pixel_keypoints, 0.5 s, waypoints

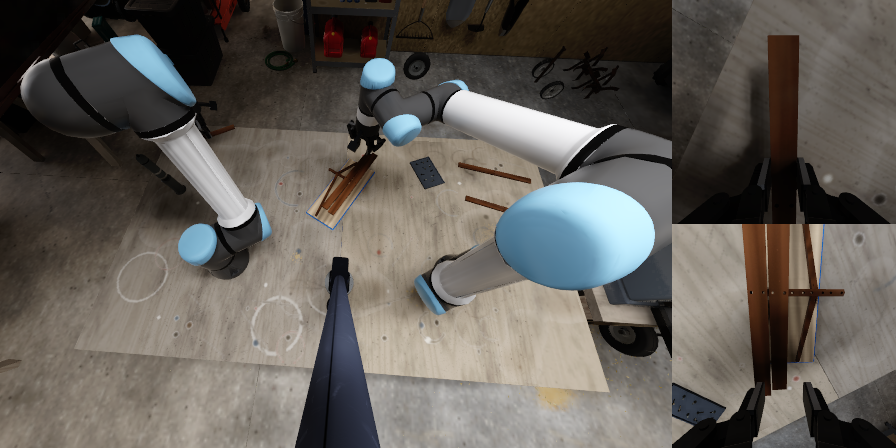R 96 -273 787, 0 26 97, -83 -55 14, 37. L -562 -402 971, 1 39 92, 43 83 -36, 23. Camera 839, 0 -37 -93

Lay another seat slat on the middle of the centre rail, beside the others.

R550352432529374445521357406 L363305442383353427383349432
